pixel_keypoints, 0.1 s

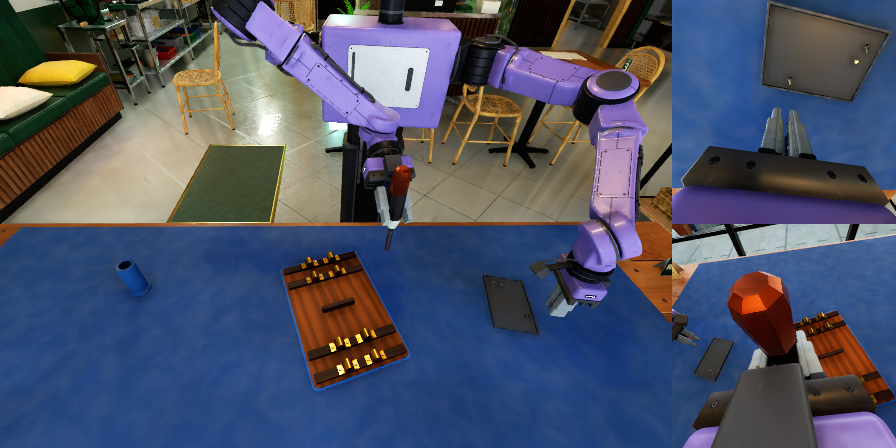R 121 -14 617, 13 96 -26, -98 10 -14, 35. L 481 182 675, 4 75 66, 18 -66 73, 10. Base. Camera 634, 2 -74 -68

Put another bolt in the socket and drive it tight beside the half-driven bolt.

R549406500570486499548489501 L744570500716614500720631500
